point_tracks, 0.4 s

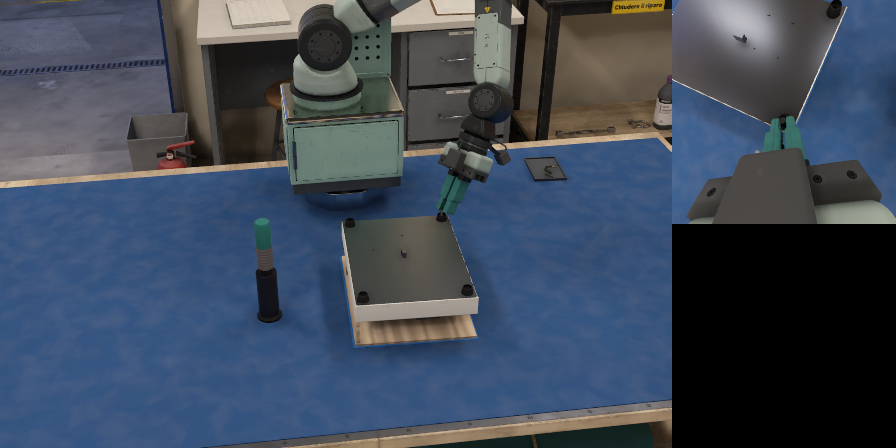R 225 -35 1792, -37 91 18, -61 -38 69, 8. Camera 1024, -3 -85 -52
0: (469.4, 150.6, 1.771)
1: (450.8, 208.1, 1.782)
2: (441.0, 202.9, 1.802)

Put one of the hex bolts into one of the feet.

0: (470.2, 152.0, 1.773)
1: (450.8, 209.0, 1.785)
2: (441.5, 204.0, 1.803)
